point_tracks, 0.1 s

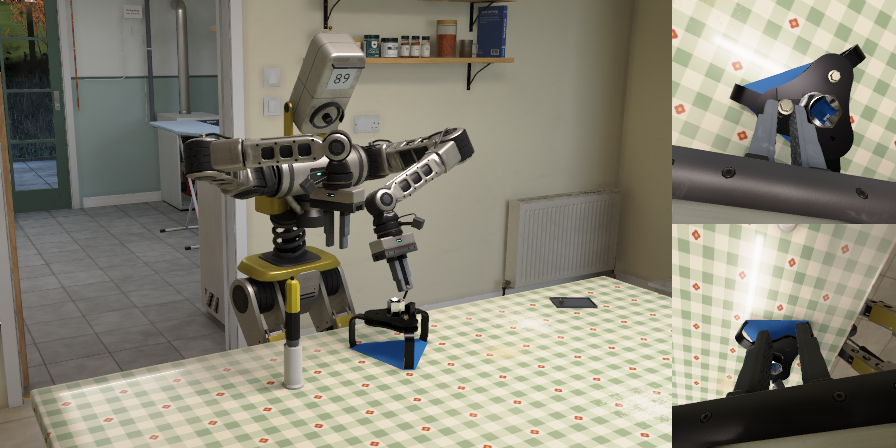R 1 38 1639, -1 97 23, -84 -13 52, 24. L 164 147 1812, 27 96 -9, -73 14 -66, 14. Base. Camera 703, 0 -97 -23
0: (336.0, 186.0, 1.612)
1: (344.3, 242.2, 1.627)
2: (327.2, 239.4, 1.651)
10: (389.7, 236.3, 1.823)
11: (398.9, 286.0, 1.801)
12: (408.4, 283.2, 1.823)
base: (0.000, 0.000, 0.000)

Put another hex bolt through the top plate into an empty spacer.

0: (336.1, 186.0, 1.612)
1: (344.4, 242.3, 1.628)
2: (327.2, 239.4, 1.651)
10: (389.6, 239.2, 1.824)
11: (400.7, 288.4, 1.806)
12: (406.3, 286.7, 1.819)
